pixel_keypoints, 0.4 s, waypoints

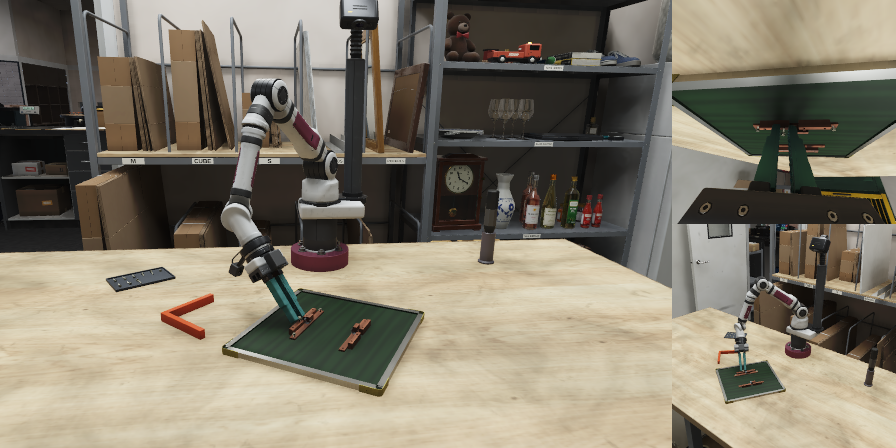R -84 186 931, 52 84 -13, 55 -22 80, 11. Camera 1212, 2 -97 -25

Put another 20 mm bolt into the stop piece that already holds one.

R417539497440616498450609498
